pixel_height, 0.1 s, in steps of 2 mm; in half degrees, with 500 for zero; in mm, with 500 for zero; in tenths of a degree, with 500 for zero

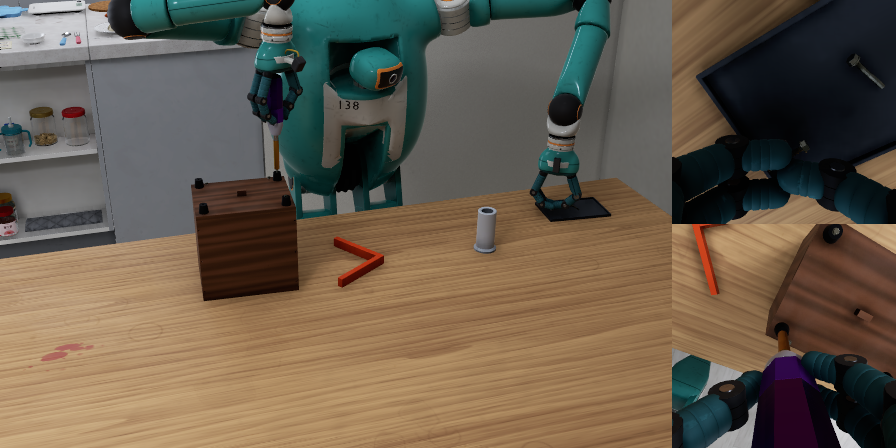R -123 567 1615, -4 100 -1, -75 -4 -66, 21, tips 0 -19 145, 12 18 146, -12 20 146. L 492 873 1808, -3 100 -8, 93 -1 -38, 0, tips 0 5 129, 12 -4 130, -12 -4 130. Base. Camera 1650, -1 45 89, 100 1 0

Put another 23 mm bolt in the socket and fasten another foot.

R276116538500500500485t500525488i500479492m500477491 L552208388t500499499i500501499m500502499
